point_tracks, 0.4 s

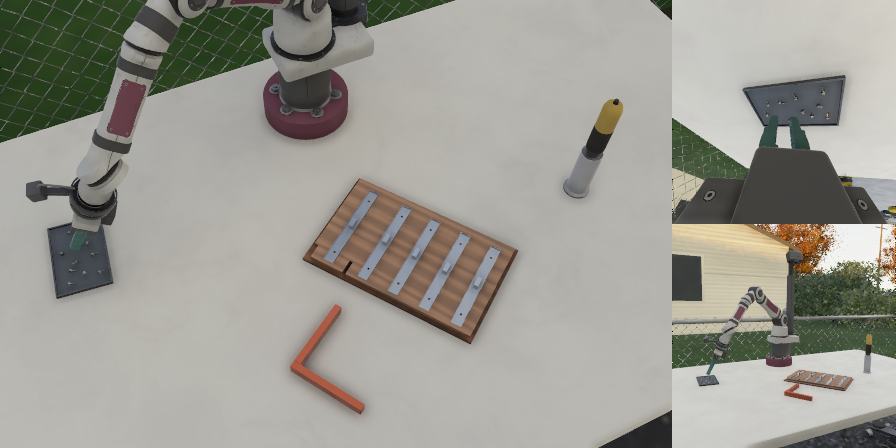R -444 22 1219, -44 41 80, 0 89 -45, 17. Camera 1071, 0 -56 -83
0: (87.8, 205.9, 1.123)
1: (78.4, 226.2, 1.227)
2: (74.9, 245.5, 1.211)

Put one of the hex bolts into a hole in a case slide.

0: (86.0, 230.6, 1.133)
1: (67.8, 234.6, 1.234)
2: (56.0, 251.8, 1.216)
